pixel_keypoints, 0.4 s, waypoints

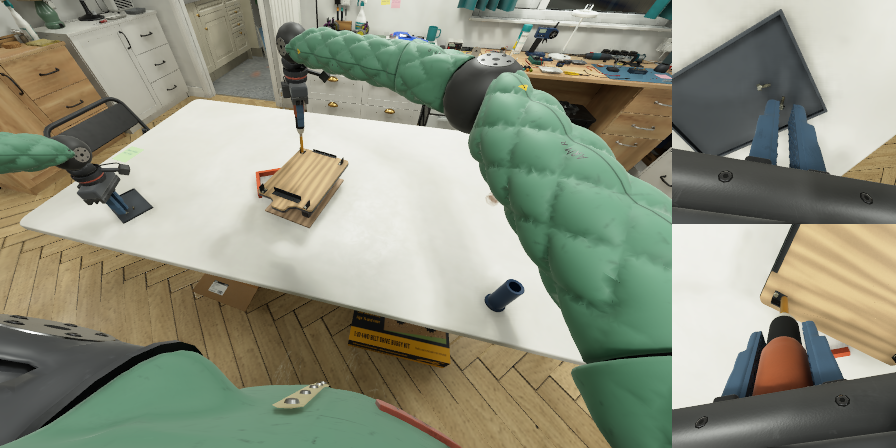R -119 -345 801, -3 63 78, 25 76 -60, 34. L -699 -50 792, -1 65 76, 17 75 -64, 11. Camera 604, 1 -65 -76

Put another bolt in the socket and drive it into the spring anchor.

R460281494463338483464343508 L262439515287485513290475513
